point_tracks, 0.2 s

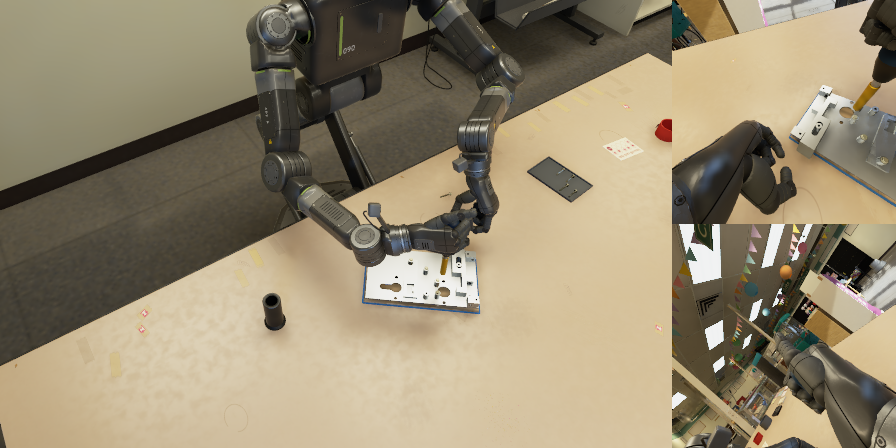R 274 -31 1093, 75 -59 29, 61 47 -64, 0, tips 67 94 79, 21 38 76, 5 33 72, -11 29 66, -28 40 74. L 307 4 1289, -39 66 64, -75 -63 19, 6, tips 18 -32 106, 18 -62 108, 7 -43 74, -10 -40 66, -22 -39 59. Base. Camera 1057, 0 -64 -77
0: (427.6, 243.0, 1.058)
1: (465.1, 205.5, 1.099)
2: (472.6, 209.9, 1.086)
3: (0.067, 0.094, 0.079)
4: (0.021, 0.038, 0.076)
5: (0.005, 0.033, 0.072)
6: (-0.011, 0.029, 0.066)
7: (-0.028, 0.040, 0.074)
10: (490.9, 190.1, 1.212)
11: (457.8, 221.4, 1.291)
12: (466.3, 228.1, 1.286)
13: (0.018, -0.032, 0.106)
14: (0.018, -0.062, 0.108)
15: (0.007, -0.043, 0.074)
16: (-0.010, -0.040, 0.066)
17: (-0.022, -0.039, 0.059)
base: (0.000, 0.000, 0.000)

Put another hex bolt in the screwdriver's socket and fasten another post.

0: (430.9, 225.5, 1.066)
1: (463.0, 185.0, 1.110)
2: (471.0, 188.3, 1.097)
3: (0.064, 0.096, 0.080)
4: (0.022, 0.039, 0.071)
5: (0.005, 0.034, 0.065)
6: (-0.011, 0.031, 0.061)
7: (-0.028, 0.040, 0.072)
10: (504.7, 179.8, 1.230)
11: (472.0, 211.3, 1.311)
12: (480.4, 217.9, 1.306)
13: (0.018, -0.031, 0.107)
15: (0.007, -0.044, 0.073)
17: (-0.021, -0.039, 0.059)
